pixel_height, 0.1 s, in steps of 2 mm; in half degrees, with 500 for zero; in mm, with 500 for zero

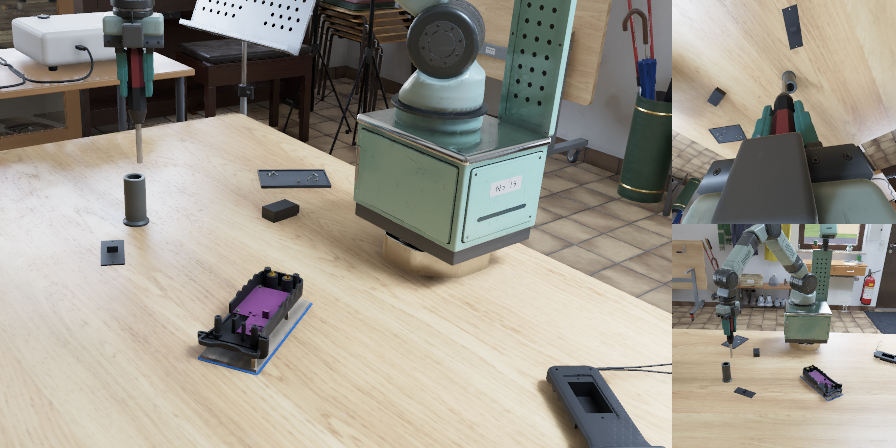R -316 384 1391, 1 100 0, -99 1 -17, 30. Camera 1405, 2 40 91, 100 -6 0

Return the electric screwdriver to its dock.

R131092504500507500471
